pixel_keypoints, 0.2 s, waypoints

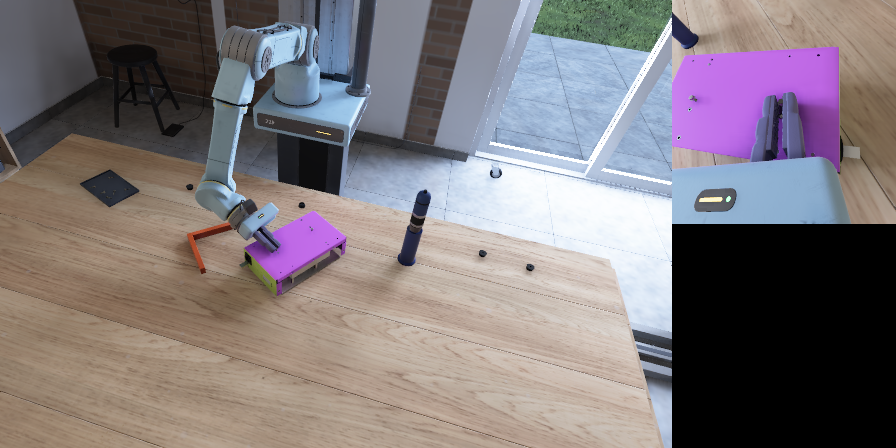R -152 53 1015, 73 68 -9, -57 53 -62, 6. Base. Camera 825, 7 -72 -69

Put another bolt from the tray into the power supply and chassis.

R401481500438528498433535502
